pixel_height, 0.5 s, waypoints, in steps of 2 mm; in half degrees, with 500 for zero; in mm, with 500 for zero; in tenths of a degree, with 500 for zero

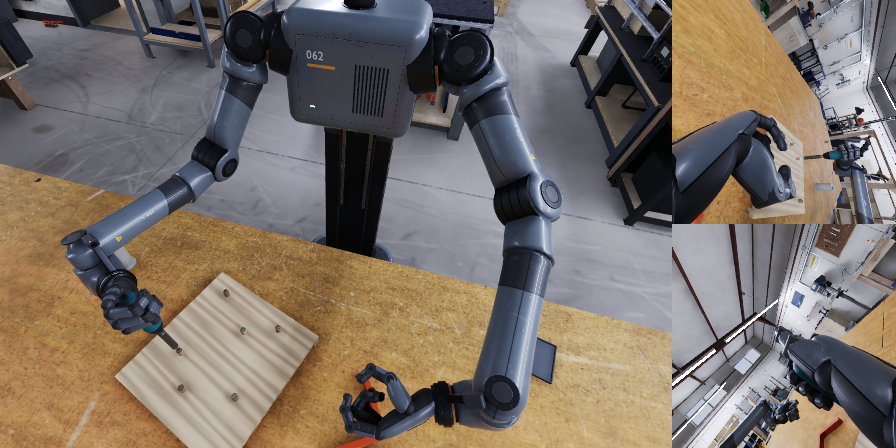R -276 502 261, 97 -25 3, -1 -18 -98, 0, tips 69 94 79, 24 39 79, 6 34 73, -12 28 64. L 35 593 152, -81 -5 58, 54 -46 71, 10, tips 17 -28 107, 26 -65 109, 6 -44 74, -13 -40 67. Base. Camera 1542, 1 76 65, 100 -2 0

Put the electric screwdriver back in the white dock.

R155288534500503501500t498502500i500499495m500501494r500503494 L350383475500500500499t500500500i500500500m500500500r500500500
